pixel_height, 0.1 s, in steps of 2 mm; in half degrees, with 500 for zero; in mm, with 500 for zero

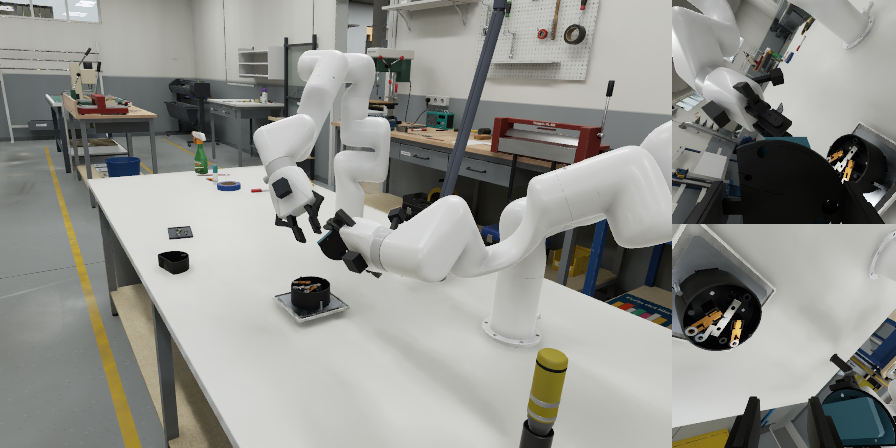R -57 341 1027, 41 71 -57, 81 -57 -13, 36. L 24 325 904, -51 20 84, 52 85 12, 80. Camera 1305, 1 30 95, 100 -3 0

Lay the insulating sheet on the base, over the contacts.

R308220491481511471540 L337232495528495479490
